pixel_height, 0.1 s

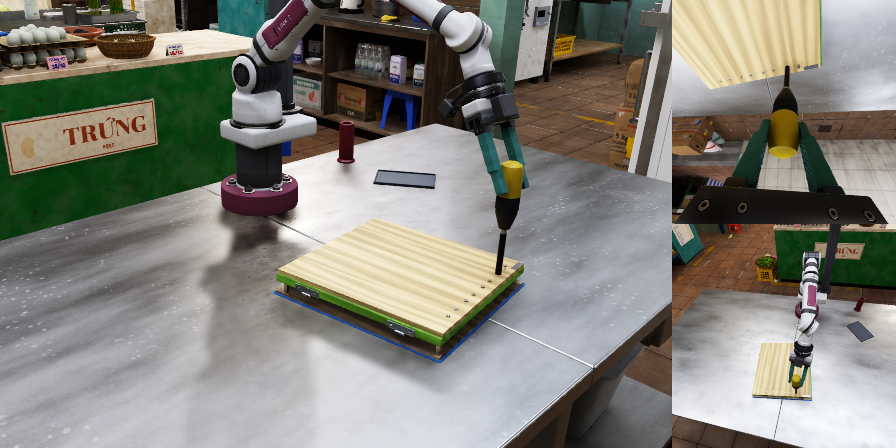R 282 355 991, 29 86 -42, 83 0 56, 37. Camera 559, 1 40 92, 100 -2 0

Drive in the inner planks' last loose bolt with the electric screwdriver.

R510188197500500500463
